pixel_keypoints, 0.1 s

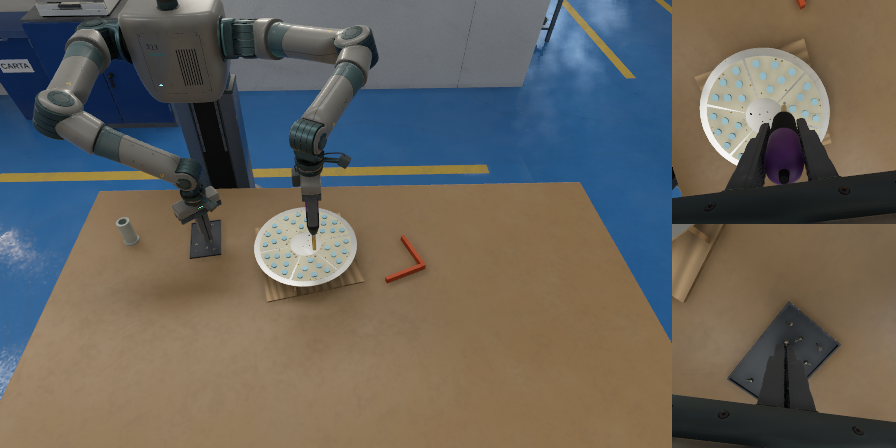R -403 39 1424, 0 67 74, -76 48 -43, 2. L -63 -22 1216, 0 68 74, 8 73 -67, 35. Base. Camera 1109, 0 -67 -74

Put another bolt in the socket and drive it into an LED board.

R363478500376514502367521499 L473436498475490508474482488 B500500500
